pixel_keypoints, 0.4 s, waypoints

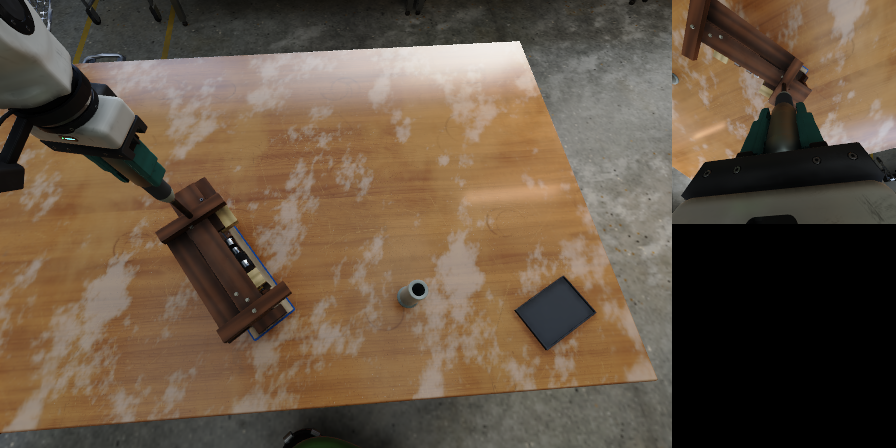R -272 -72 431, 1 37 93, -99 -13 6, 35. Base. Head 20 68. Camera 707, 0 -37 -93

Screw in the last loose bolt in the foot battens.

R241338518315426516301423511
